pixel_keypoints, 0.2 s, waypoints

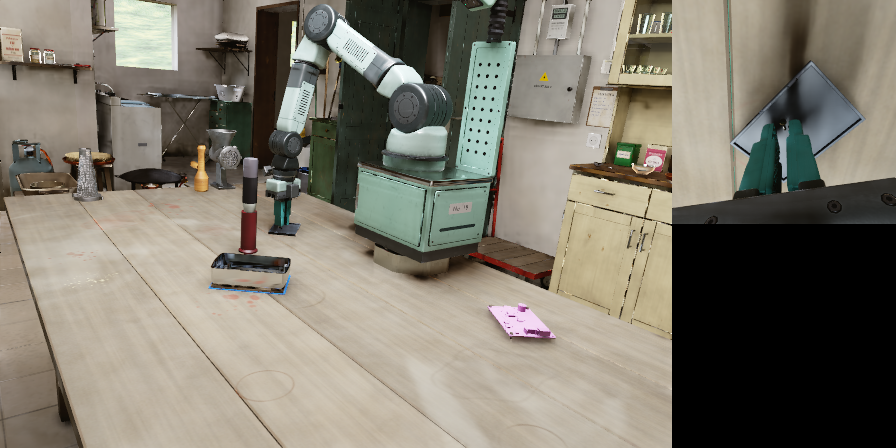R -157 -9 1455, -8 96 27, 62 -16 76, 12. Camera 420, 8 -96 -27

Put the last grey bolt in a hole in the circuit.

R448436500443498502449497498
